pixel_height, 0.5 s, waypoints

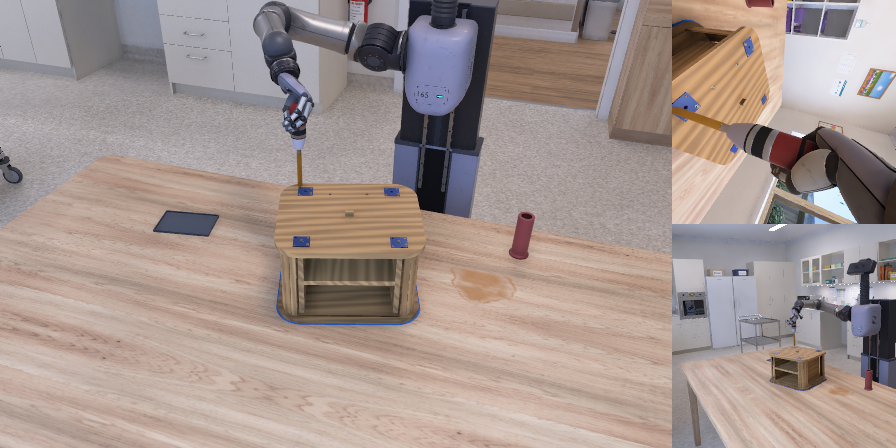R -94 558 1189, -33 65 -68, 88 -5 -48, 0, tips 13 40 101, 18 43 103, 6 41 103, -10 40 102. Base. Camera 912, 0 56 83, 100 -1 0

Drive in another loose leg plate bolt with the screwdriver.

R289131345500500500500t505523487i498475483m499493496r500500500
